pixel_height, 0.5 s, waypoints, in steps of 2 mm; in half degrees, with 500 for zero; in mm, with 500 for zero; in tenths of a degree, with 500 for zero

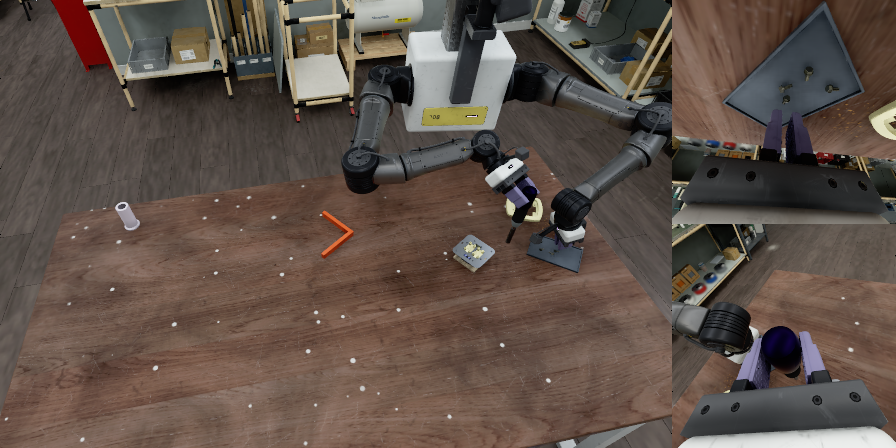R 477 806 791, 59 42 -69, -76 0 -65, 37. L 656 1017 807, 26 97 4, -16 0 99, 9. Base. Camera 1824, -2 75 66, 100 2 0

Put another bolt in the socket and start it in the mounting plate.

R525196509500500500490 L563247390500514500501 B500500500
